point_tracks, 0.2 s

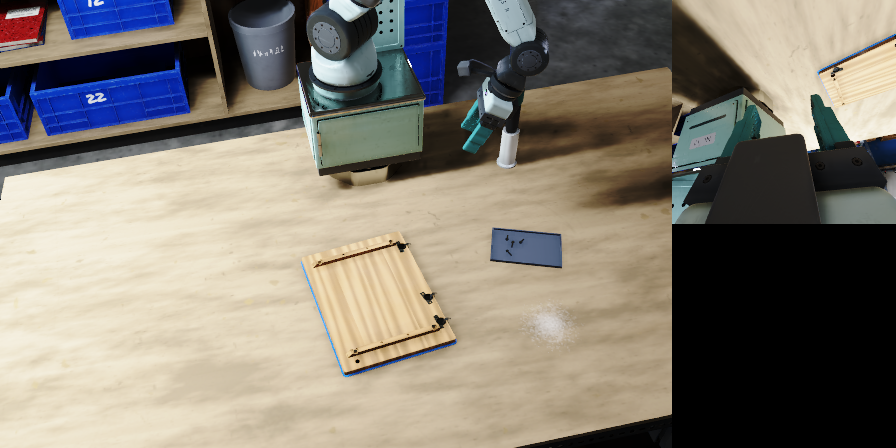R 282 -186 1514, -37 63 68, -7 71 -70, 64. Camera 1173, -6 -70 -71
0: (499.6, 91.4, 1.432)
1: (468.4, 122.3, 1.543)
2: (470.6, 147.2, 1.485)

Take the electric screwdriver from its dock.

0: (504.6, 69.2, 1.436)
1: (482.4, 104.0, 1.551)
2: (484.8, 128.3, 1.493)
